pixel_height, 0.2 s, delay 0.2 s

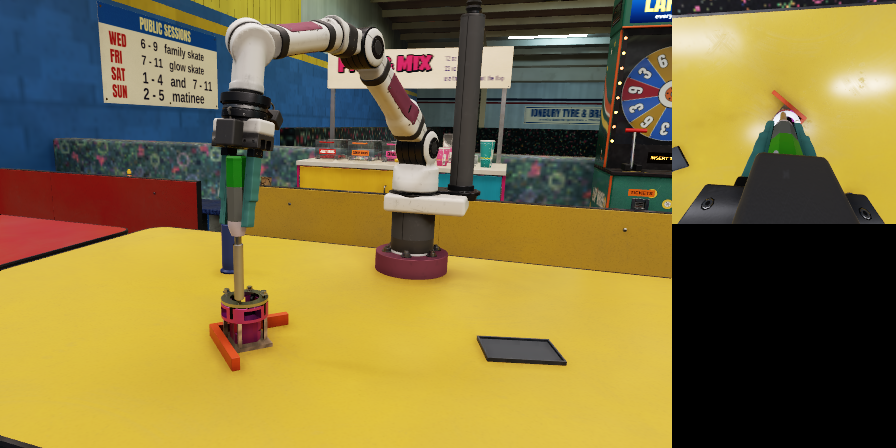R -139 136 699, -7 99 -13, -88 0 47, 28. Camera 340, 0 20 98, 100 -2 0

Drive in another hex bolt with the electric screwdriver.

R236219201501500501473
